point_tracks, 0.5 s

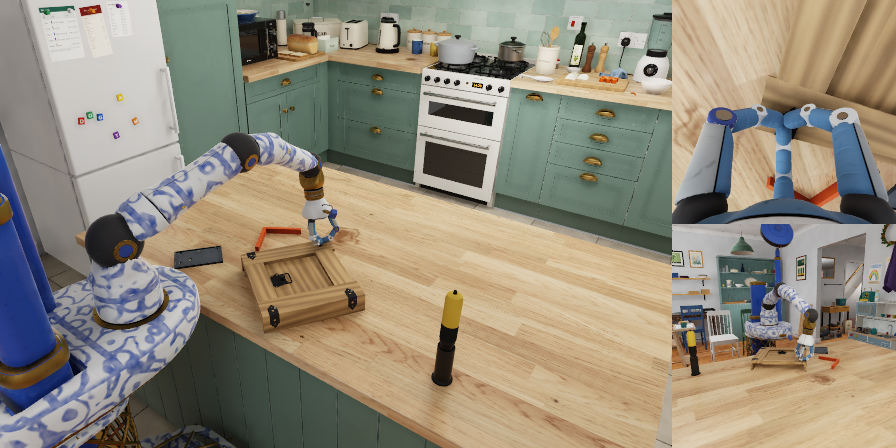R -45 60 1548, 13 93 34, -99 16 -6, 1, tips 0 -9 131, 7 4 131, -7 3 132. Base. Camera 868, 0 -87 -49
0: (315.1, 205.7, 1.508)
1: (323.8, 241.7, 1.549)
2: (317.2, 242.7, 1.548)
3: (0.000, -0.009, 0.131)
4: (0.007, 0.004, 0.131)
5: (-0.007, 0.003, 0.132)
base: (0.000, 0.000, 0.000)

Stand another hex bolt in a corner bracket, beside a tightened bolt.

0: (315.1, 206.1, 1.508)
1: (325.3, 241.7, 1.550)
2: (315.8, 243.3, 1.548)
3: (0.000, -0.013, 0.131)
4: (0.011, 0.006, 0.131)
5: (-0.012, 0.007, 0.132)
